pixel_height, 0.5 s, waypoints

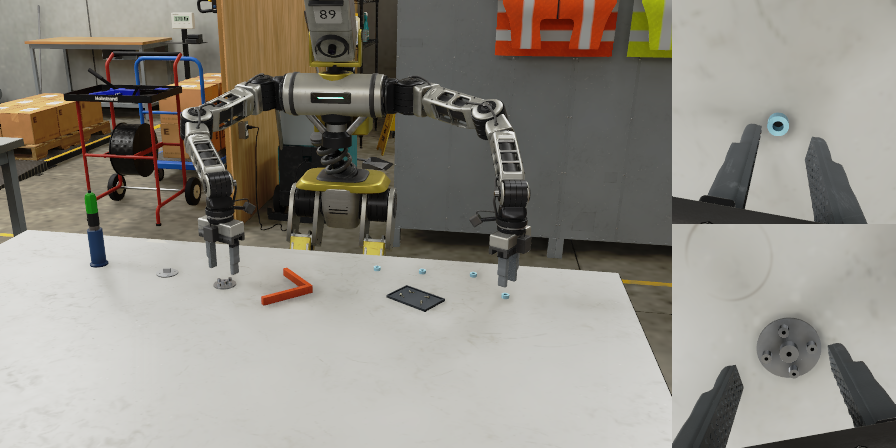R -284 647 1544, 0 100 0, 82 0 -57, 64. L 397 649 1457, 1 100 0, 67 0 74, 34. Base. Camera 697, 0 33 94, 100 1 0

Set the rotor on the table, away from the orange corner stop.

R224277017500500500497 L506278047 B500500500
